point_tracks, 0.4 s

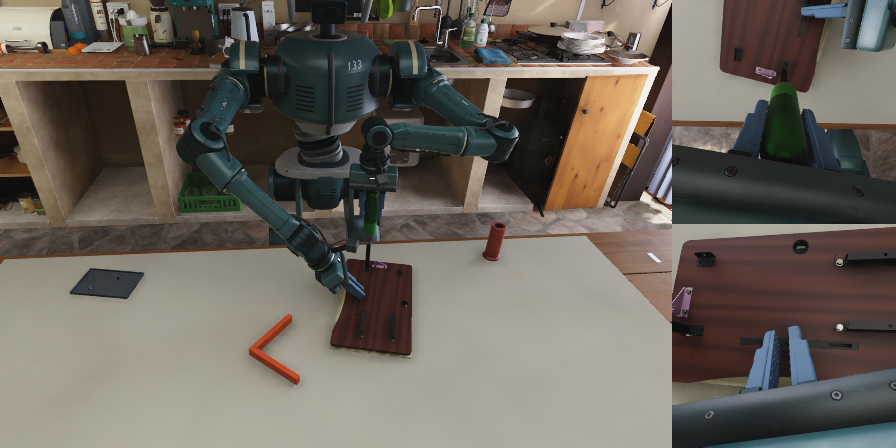R 55 165 1117, 63 62 48, 10 55 -83, 12. L 86 -29 1124, -2 84 55, -99 -8 8, 32. Base. Camera 1543, 2 -83 -55
0: (326.3, 261.9, 1.060)
1: (356.4, 285.6, 1.131)
2: (358.2, 294.2, 1.104)
10: (373.0, 167.5, 1.058)
11: (359.3, 210.5, 1.126)
12: (380.5, 212.0, 1.122)
base: (0.000, 0.000, 0.000)

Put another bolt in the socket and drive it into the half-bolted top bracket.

0: (326.3, 262.9, 1.062)
1: (356.3, 286.5, 1.132)
2: (358.1, 295.2, 1.106)
10: (373.3, 162.4, 1.052)
11: (365.9, 206.3, 1.119)
12: (374.1, 206.9, 1.117)
